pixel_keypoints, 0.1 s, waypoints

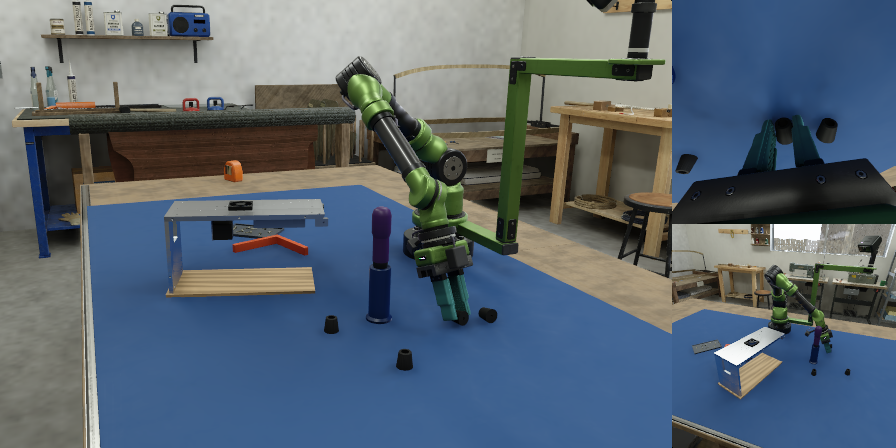R 216 158 1104, 22 97 -6, 80 -15 57, 24. Camera 473, 1 -96 -27

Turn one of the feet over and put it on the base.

R602523498610624500625617497
